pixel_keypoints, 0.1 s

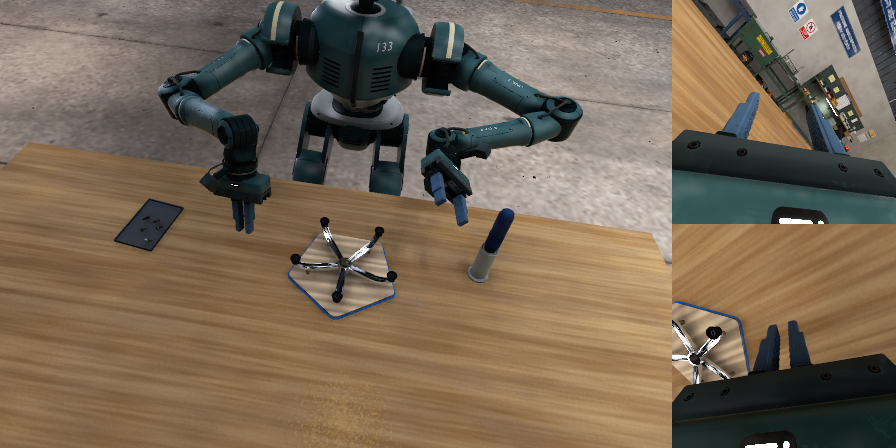R -197 4 953, -4 87 49, -94 -20 28, 12. L 218 -28 834, -7 70 -71, -70 -54 -46, 60. Base. Camera 808, 6 -68 -73

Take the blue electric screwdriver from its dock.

R382423501393500507381494508 L610415506608467515635491518 B500500500
